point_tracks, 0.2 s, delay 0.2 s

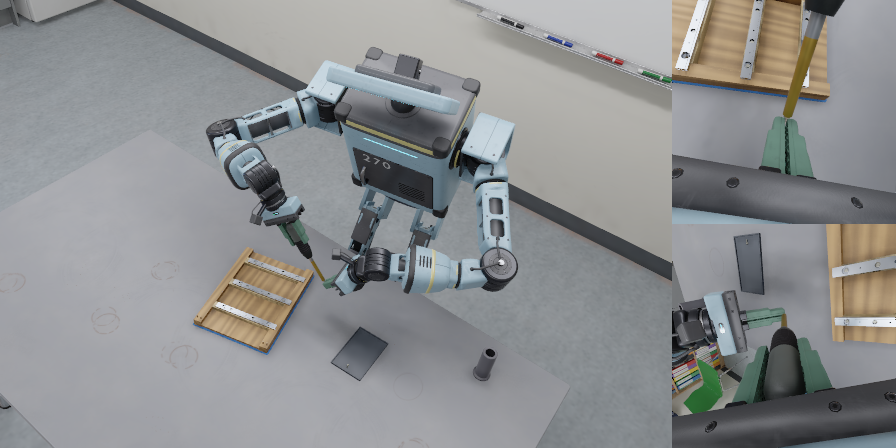R -102 43 1700, 45 79 41, -82 18 55, 31. L -21 169 1760, -62 31 72, 47 -59 65, 2. Base. Camera 2212, 7 -71 -70
0: (276.3, 203.4, 1.651)
1: (305.0, 237.1, 1.686)
2: (290.5, 240.1, 1.714)
10: (354.8, 272.0, 1.673)
11: (329.5, 280.0, 1.767)
12: (325.8, 284.9, 1.753)
base: (0.000, 0.000, 0.000)

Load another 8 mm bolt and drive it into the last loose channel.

0: (276.6, 202.6, 1.653)
1: (301.4, 236.5, 1.700)
2: (295.0, 239.2, 1.704)
10: (354.6, 271.6, 1.673)
11: (329.1, 279.7, 1.767)
12: (325.7, 284.3, 1.754)
